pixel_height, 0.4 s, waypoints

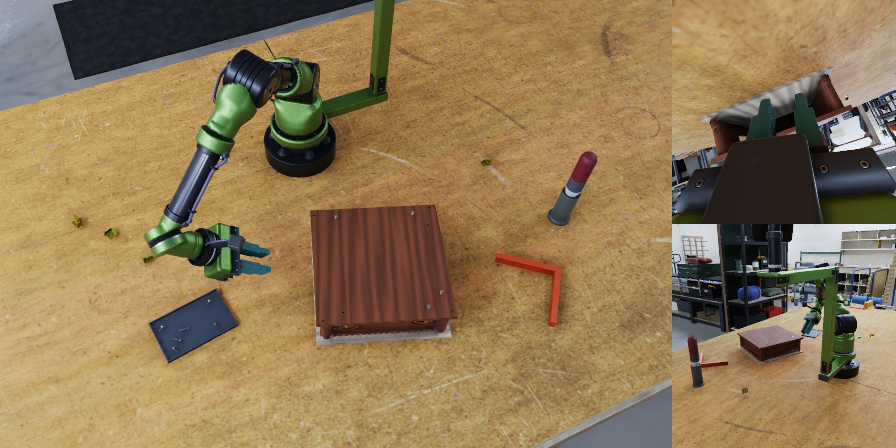R -138 1028 642, 68 69 23, -9 -23 97, 25. Camera 1097, 1 81 58, 100 -1 0

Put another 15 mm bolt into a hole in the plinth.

R209303051493516552500
